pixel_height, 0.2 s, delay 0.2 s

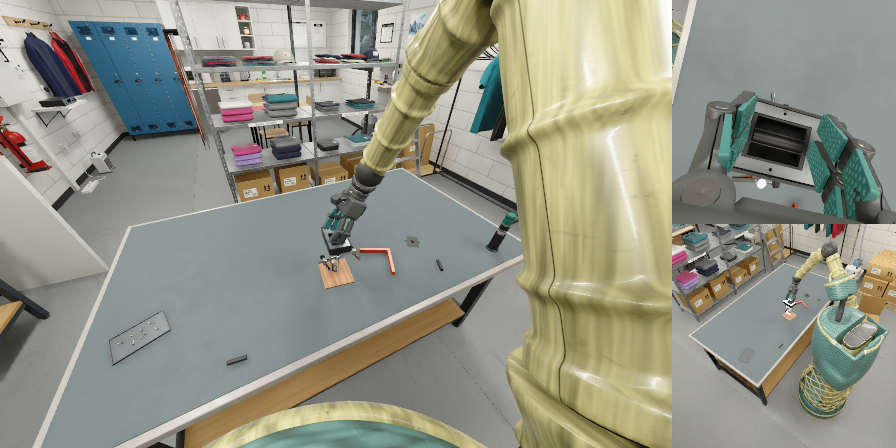R -6 483 568, -46 88 -14, -29 0 96, 63. Base. Head -9 38. Camera 711, 0 62 79, 100 0 0

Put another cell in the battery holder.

R333230237500500500505 B500500500
